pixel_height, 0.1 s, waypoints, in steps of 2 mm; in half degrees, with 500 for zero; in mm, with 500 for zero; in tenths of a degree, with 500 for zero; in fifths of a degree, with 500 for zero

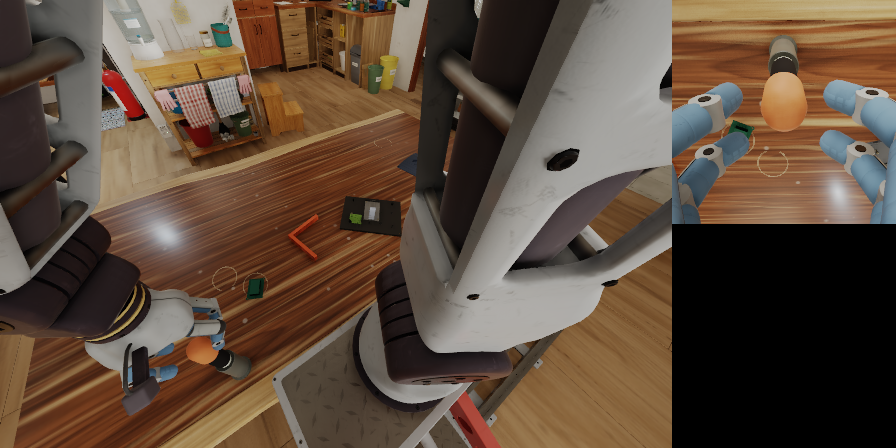R -224 387 79, -1 100 0, -84 -1 -54, 50, tips 18 -33 147, 18 33 146, -18 33 146, -18 -33 147. Base. Head -34 50. Camera 1388, 0 77 64, 100 0 0

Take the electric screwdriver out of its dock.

R200348486500500500501i500500500m500500500r500500500 B500500500 E503500
